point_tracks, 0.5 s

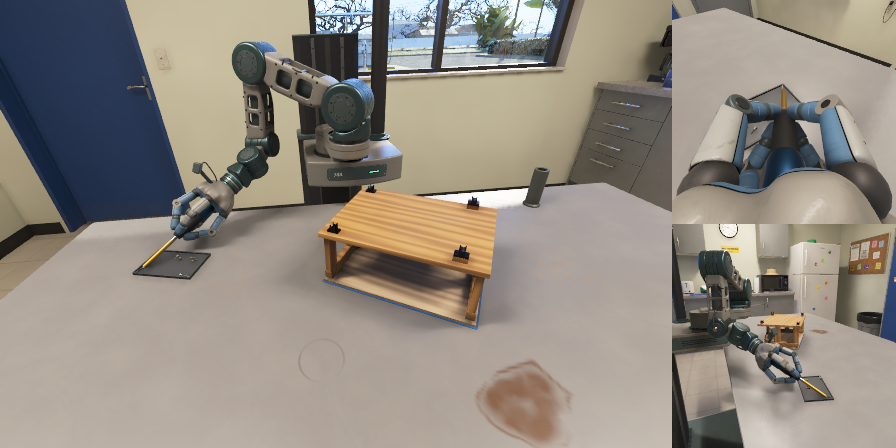R -391 16 773, -60 73 -34, -29 20 94, 18, tips 0 -19 155, 19 0 155, 0 18 155, -19 0 155. Base. Camera 448, -4 -86 -51
0: (215.9, 196.5, 0.814)
1: (180.3, 228.0, 0.756)
2: (183.0, 230.7, 0.791)
3: (0.000, -0.019, 0.155)
4: (0.019, 0.000, 0.155)
5: (0.000, 0.018, 0.155)
6: (-0.019, 0.000, 0.155)
base: (0.000, 0.000, 0.000)

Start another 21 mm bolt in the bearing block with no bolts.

0: (214.4, 197.0, 0.810)
1: (179.5, 229.8, 0.760)
2: (181.3, 231.3, 0.782)
3: (0.001, 0.001, 0.143)
4: (-0.015, -0.001, 0.130)
5: (0.003, -0.013, 0.134)
6: (0.014, -0.001, 0.132)
